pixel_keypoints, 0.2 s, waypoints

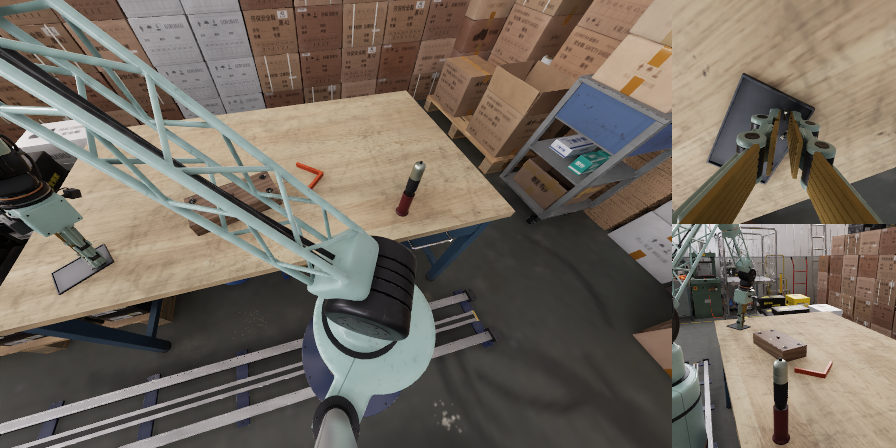R -757 107 701, -9 71 69, 91 34 -23, 11. Base. Camera 668, 0 -57 -82

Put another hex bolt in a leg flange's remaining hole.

R231511504258549502262552505 B500500500
